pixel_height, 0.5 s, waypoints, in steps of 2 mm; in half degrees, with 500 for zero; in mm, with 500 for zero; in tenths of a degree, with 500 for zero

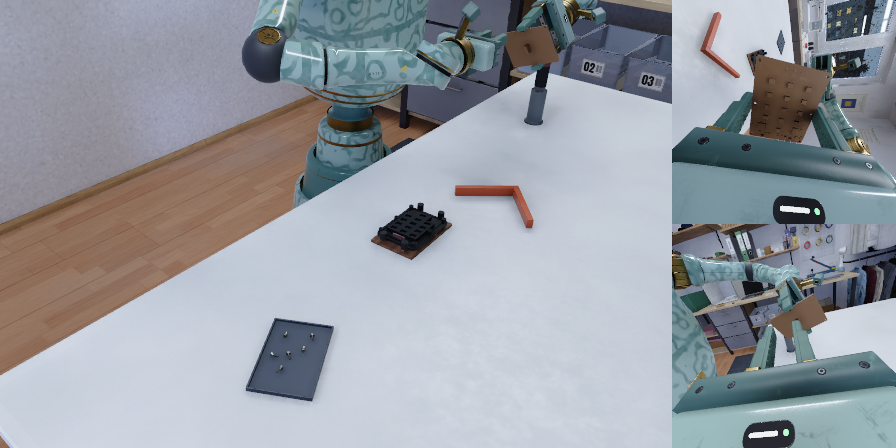R 311 385 1237, 67 0 74, 74 0 -67, 24. L 409 423 1309, -63 30 -71, -47 -88 4, 82. Base. Camera 1446, 0 55 83, 100 0 0

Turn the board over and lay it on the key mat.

R493037531500500501500 L508032529503492554491 B500500500
